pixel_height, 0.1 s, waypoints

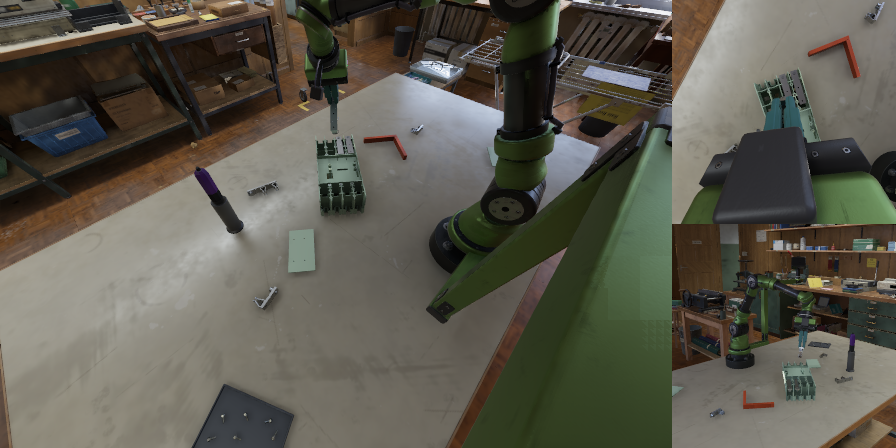R -9 299 643, 13 87 48, 99 -11 -6, 7. Camera 536, 0 81 58, 100 0 0

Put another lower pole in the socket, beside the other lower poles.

R328112160453490509493
